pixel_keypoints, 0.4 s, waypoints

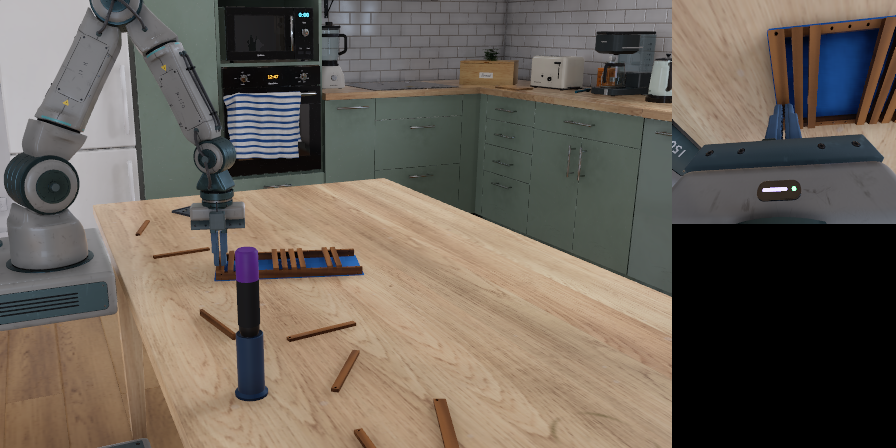R -247 75 1521, 0 96 27, 99 -4 11, 3. Base. Camera 513, 0 -96 -27

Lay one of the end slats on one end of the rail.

R382461494379543493393542494
